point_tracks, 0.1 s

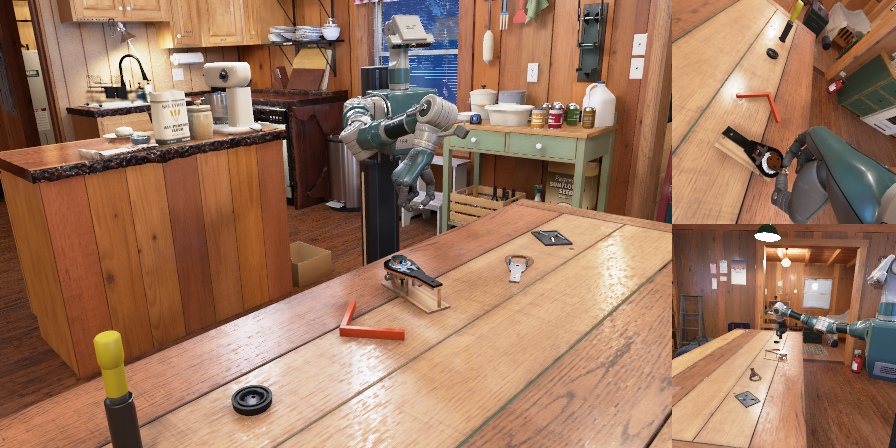R 192 -34 1266, 23 89 39, -85 38 -37, 4, tips 18 32 107, 18 58 108, 7 45 63, -11 43 56, -22 42 51. Base. Camera 558, -4 -95 -30
0: (408.9, 159.9, 1.219)
1: (422.2, 206.6, 1.270)
2: (413.9, 210.4, 1.261)
3: (0.018, 0.032, 0.107)
4: (0.018, 0.058, 0.108)
5: (0.007, 0.045, 0.063)
6: (-0.011, 0.043, 0.056)
7: (-0.022, 0.042, 0.051)
base: (0.000, 0.000, 0.000)

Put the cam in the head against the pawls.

0: (408.9, 159.9, 1.219)
1: (421.5, 206.9, 1.269)
2: (414.6, 210.1, 1.262)
3: (0.019, 0.037, 0.104)
4: (0.020, 0.051, 0.104)
7: (-0.021, 0.042, 0.051)
base: (0.034, -0.014, 0.005)
